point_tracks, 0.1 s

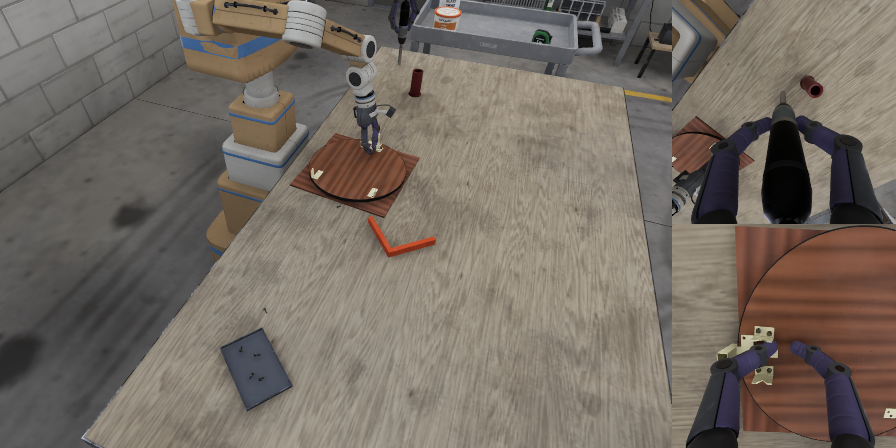R 112 -238 1333, 18 74 64, -45 64 -62, 13, tips 0 -16 146, 0 14 146. L 224 -658 1438, 4 72 69, 88 -35 31, 23, tips 0 20 146, 0 -20 146. Base. Camera 824, 1 -70 -71
0: (366.0, 111.3, 1.256)
1: (373.3, 143.7, 1.344)
2: (369.0, 149.4, 1.323)
3: (0.000, -0.016, 0.146)
4: (0.000, 0.014, 0.146)
10: (404.4, -12.9, 1.355)
11: (407.3, 25.2, 1.444)
12: (396.5, 27.9, 1.431)
13: (0.000, 0.020, 0.146)
14: (0.000, -0.020, 0.146)
base: (0.000, 0.000, 0.000)

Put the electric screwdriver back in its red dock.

0: (366.8, 111.1, 1.256)
1: (374.3, 143.3, 1.344)
2: (369.8, 149.4, 1.322)
3: (0.000, -0.017, 0.146)
4: (0.000, 0.015, 0.146)
10: (404.4, -13.2, 1.354)
11: (405.5, 25.4, 1.442)
12: (398.4, 27.2, 1.433)
13: (0.000, -0.004, 0.135)
14: (0.000, 0.015, 0.127)
